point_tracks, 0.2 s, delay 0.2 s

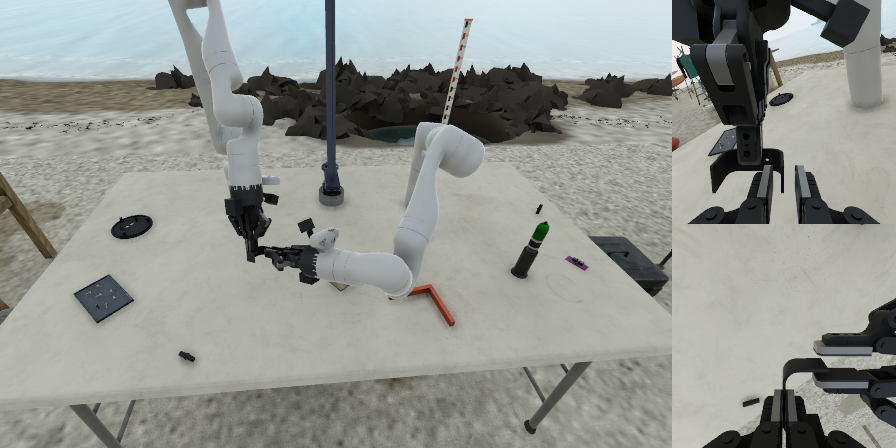R -207 49 800, 3 97 24, 84 11 -53, 2. L -147 71 806, -84 -11 53, 54 -22 81, 18. Camera 741, 2 -78 -62
0: (246.0, 194.4, 0.771)
1: (247.5, 242.4, 0.806)
2: (253.8, 243.6, 0.795)
10: (314.7, 260.0, 0.743)
11: (280.6, 249.7, 0.822)
12: (270.0, 254.1, 0.791)

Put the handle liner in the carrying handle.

0: (246.1, 194.4, 0.771)
1: (247.8, 242.4, 0.806)
2: (253.6, 243.5, 0.795)
10: (314.1, 259.8, 0.742)
11: (277.5, 250.6, 0.814)
12: (271.9, 253.0, 0.798)
